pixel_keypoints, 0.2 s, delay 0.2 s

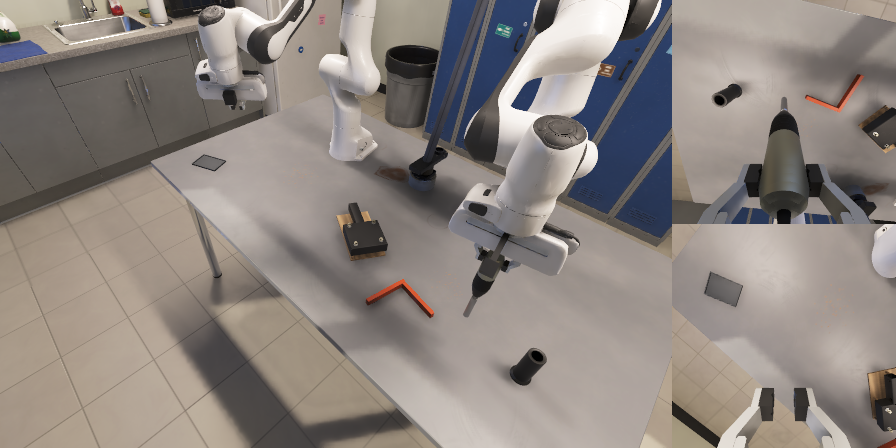R -313 -375 1117, -2 51 86, 100 3 0, 17. L 309 70 690, -2 72 69, -81 -42 41, 37. Camera 841, 2 -72 -69

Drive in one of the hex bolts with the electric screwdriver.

R392272500 L624448587605512566613518588
